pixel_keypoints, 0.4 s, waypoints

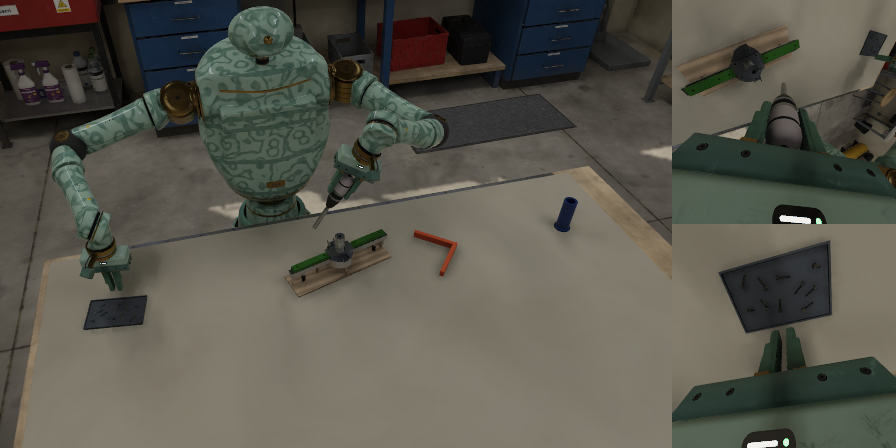R -578 161 1476, 0 75 66, -99 8 -10, 8. L 9 -85 1441, -47 66 59, -88 -35 -31, 36. Base. Camera 1159, 0 -75 -66

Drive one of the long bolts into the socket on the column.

R267544499286593498273593500 L525397500495444501510453498
